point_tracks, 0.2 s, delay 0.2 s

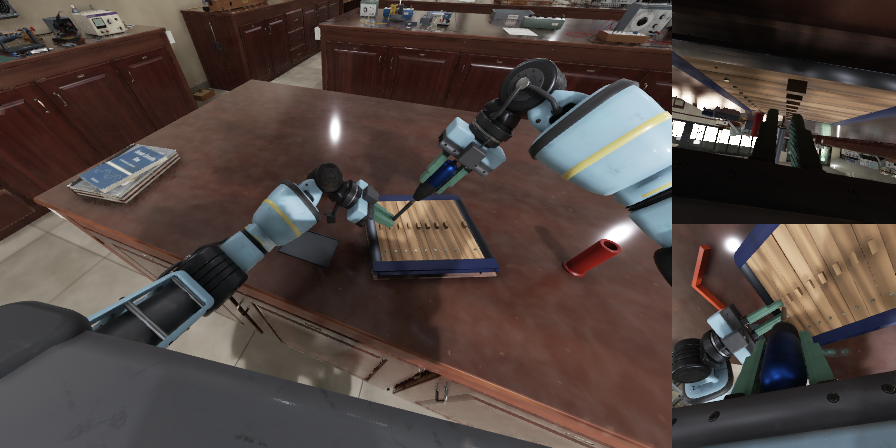R 216 -93 497, -42 55 72, 84 53 9, 35. L 142 -11 605, 82 44 38, 11 -76 64, 14. Base. Head 12 50. Camera 522, 0 -65 -76
0: (480.3, 136.2, 0.411)
1: (422.3, 174.4, 0.495)
2: (442.2, 187.9, 0.500)
10: (352.7, 197.3, 0.559)
11: (387.4, 214.1, 0.616)
12: (387.9, 223.6, 0.594)
base: (0.000, 0.000, 0.000)
head: (0.202, 0.866)

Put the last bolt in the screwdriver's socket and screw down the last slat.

0: (481.3, 130.2, 0.396)
1: (424.8, 173.1, 0.482)
2: (442.2, 183.9, 0.485)
10: (344.8, 195.8, 0.553)
11: (380.3, 213.1, 0.610)
12: (380.4, 222.8, 0.588)
